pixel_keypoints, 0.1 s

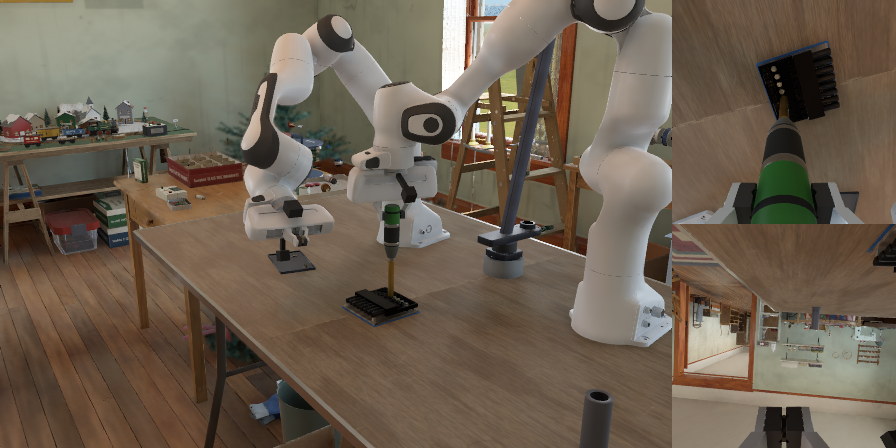R -77 36 1440, 42 58 -70, 89 -9 45, 3. L 125 -23 1471, 1 96 29, -96 9 -27, 35. Camera 635, -2 -96 -30

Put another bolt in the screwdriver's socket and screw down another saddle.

R446492490463534486471533483 L556408501551488505559487498
